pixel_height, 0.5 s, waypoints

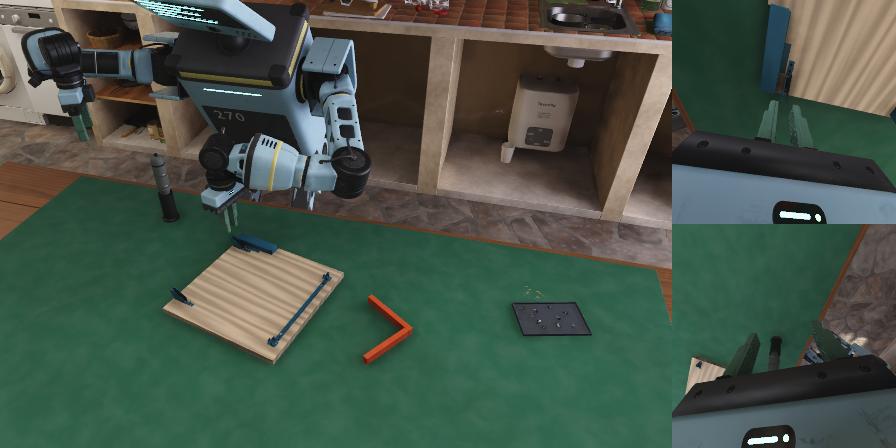R -660 624 1242, 0 100 0, -22 0 97, 72. L -280 807 1065, 0 100 0, -49 0 -87, 17. Base. Camera 889, -1 60 80, 100 1 0

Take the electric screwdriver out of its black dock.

R151145233500538500500
